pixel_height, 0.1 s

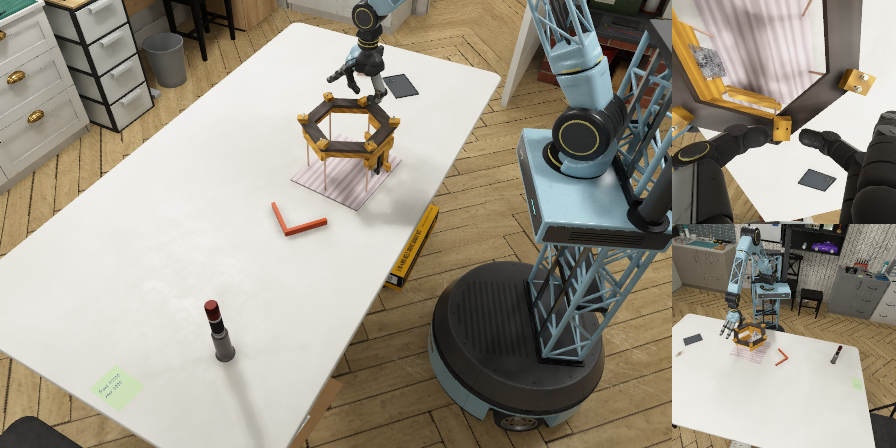R 86 937 1413, -3 100 4, -67 -6 74, 36, tips 0 -31 158, 30 123 159, 0 29 160, -30 125 157. Base. Camera 1154, 0 73 68, 100 0 0

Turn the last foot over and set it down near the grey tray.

R362098206500500500501t500500500i500503497m500500500r500500500 B500500500
